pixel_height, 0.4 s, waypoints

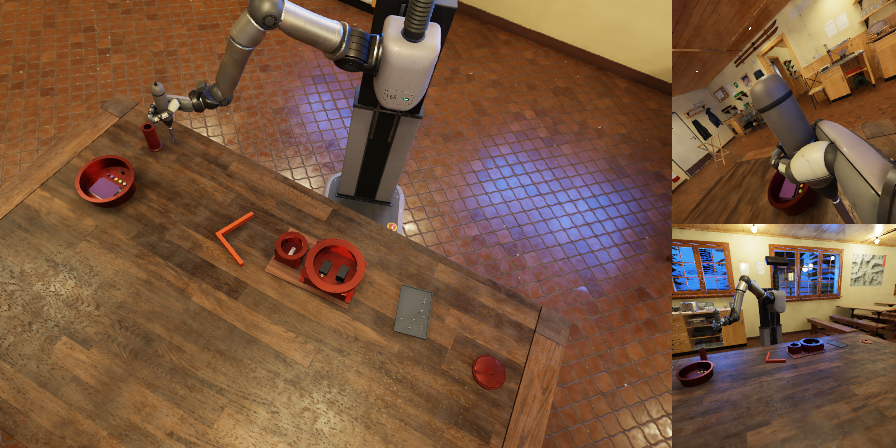R -419 915 867, -50 16 -85, -86 0 50, 0, tips 14 38 102, 18 45 104, 4 46 103, -10 43 102. Base. Camera 1168, 9 85 52, 100 -10 0

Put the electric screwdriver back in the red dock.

R125089257501536500500t503506498i499492497m500499500r500500499 B500500500
